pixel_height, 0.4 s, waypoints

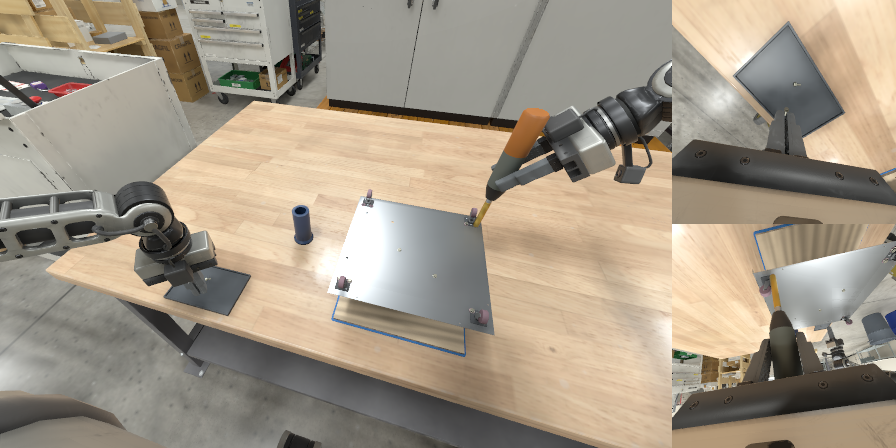R 281 273 378, -67 73 16, -23 0 -97, 34. L -267 468 281, 0 100 0, 92 0 39, 2. Base. Head 16 46. Camera 511, 0 72 70, 100 0 0

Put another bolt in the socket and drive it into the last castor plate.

R502175237499500500466 L199286043501501500498 B500500500 E501500
